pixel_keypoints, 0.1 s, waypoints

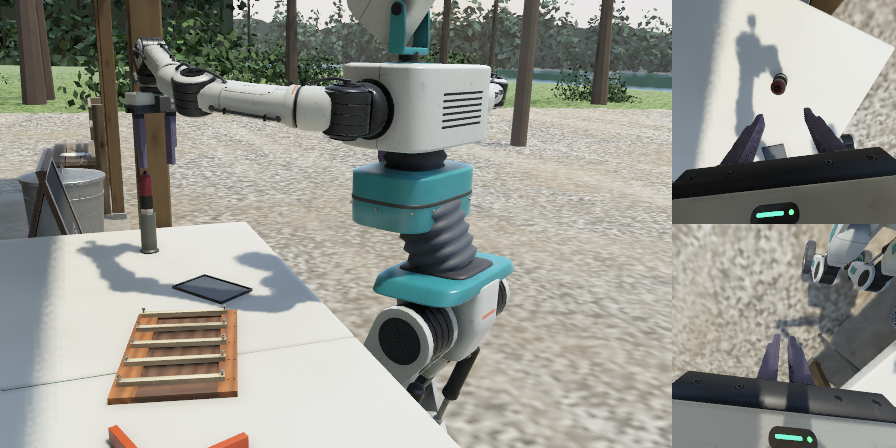R 144 -157 1817, -2 97 25, -63 19 -76, 14. L -436 -153 1520, -2 97 26, 63 -19 75, 70. Base. Camera 1257, 2 -97 -26

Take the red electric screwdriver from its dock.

R551357499551417500545420499 L319331500337401500306408500 B547500500
